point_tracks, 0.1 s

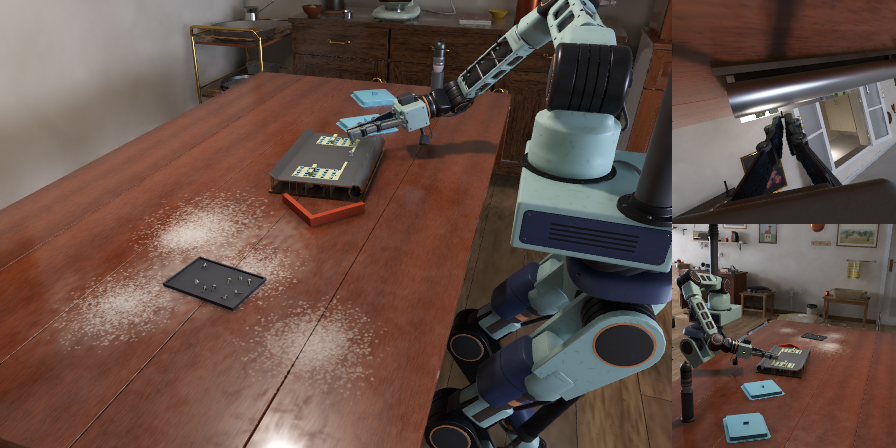R 50 -235 1408, -94 34 -3, 20 48 -86, 6. Base. Camera 554, 0 -87 -49
0: (398.4, 115.7, 1.411)
1: (353.3, 129.5, 1.419)
2: (355.6, 132.9, 1.396)
base: (0.000, 0.000, 0.000)

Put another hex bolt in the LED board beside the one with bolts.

0: (398.3, 117.3, 1.414)
1: (353.6, 131.5, 1.419)
2: (355.3, 134.1, 1.402)
